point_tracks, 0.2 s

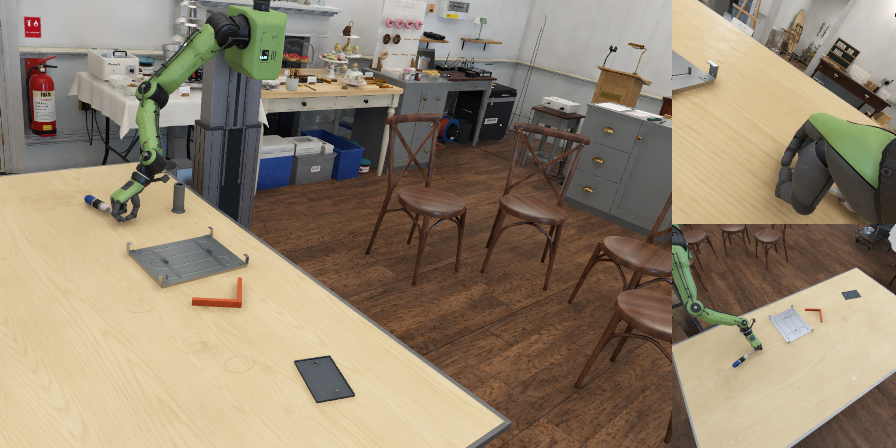R -697 -6 1964, -14 94 31, -67 14 -73, 0, tips 16 37 106, 19 53 108, 6 44 64, -10 42 58. Base. Camera 1657, 15 -90 -40
0: (124.9, 186.1, 1.927)
1: (126.4, 220.6, 1.971)
2: (120.8, 221.5, 1.957)
3: (0.016, 0.037, 0.106)
4: (0.019, 0.053, 0.108)
5: (0.006, 0.044, 0.064)
6: (-0.010, 0.042, 0.058)
base: (0.000, 0.000, 0.000)

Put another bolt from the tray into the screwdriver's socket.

0: (124.8, 186.2, 1.927)
1: (126.9, 220.6, 1.973)
2: (120.1, 221.6, 1.955)
3: (0.017, 0.033, 0.106)
4: (0.018, 0.061, 0.108)
5: (0.006, 0.043, 0.069)
6: (-0.010, 0.041, 0.063)
base: (0.000, 0.000, -0.001)
